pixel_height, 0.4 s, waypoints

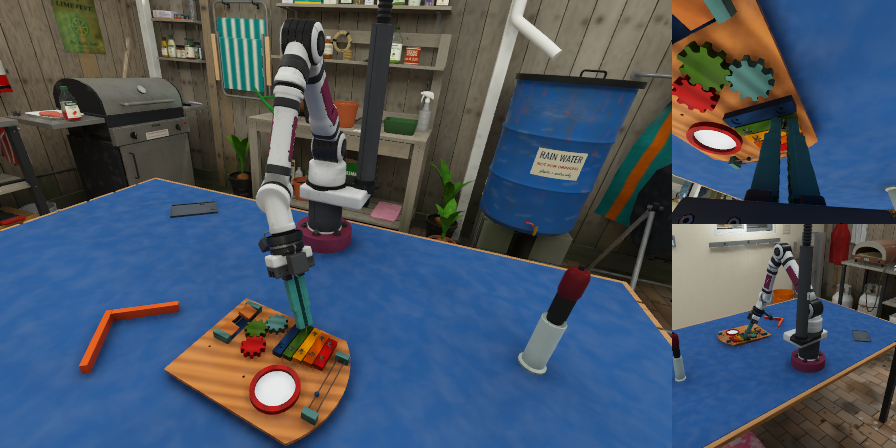R -32 438 443, 27 89 -36, 80 0 60, 6. Camera 485, 3 46 89, 100 -7 0

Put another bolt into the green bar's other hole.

R303320044500500500494
